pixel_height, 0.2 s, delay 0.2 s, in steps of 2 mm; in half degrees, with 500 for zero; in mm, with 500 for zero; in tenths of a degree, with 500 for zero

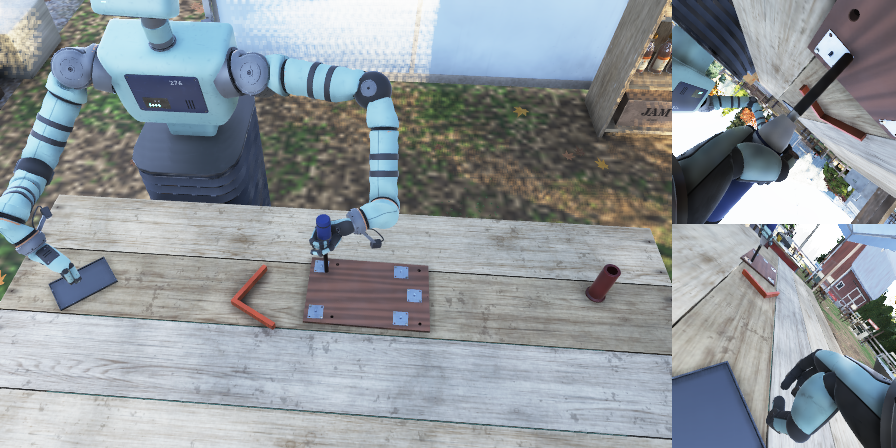R -642 1058 700, 0 100 0, 83 0 -55, 4, tips 14 27 90, 15 51 92, 5 36 62. L -53 999 730, -48 8 -87, 86 -11 -49, 0, tips 31 -55 86, 16 -30 60, 5 -28 60. Base. Camera 1905, 0 77 64, 100 0 0

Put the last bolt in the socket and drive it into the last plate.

R071278423500500500501t500500500i500500500m500500500 L314254452500500501500t498492494i501493483m501491488
